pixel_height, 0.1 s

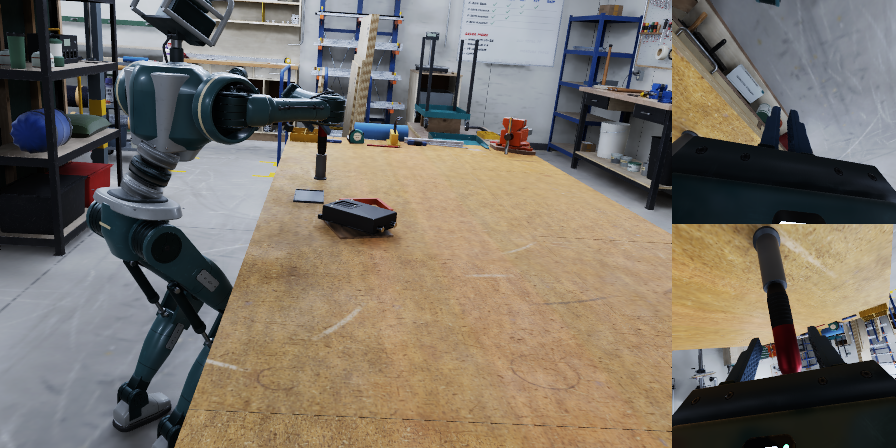R -38 327 2170, 44 62 65, -82 0 57, 64. L -339 371 2203, 0 100 0, -72 0 69, 12. Base. Camera 511, 2 30 95, 100 -6 0

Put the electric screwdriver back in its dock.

R316124202500500500500 L236134140 B500500500
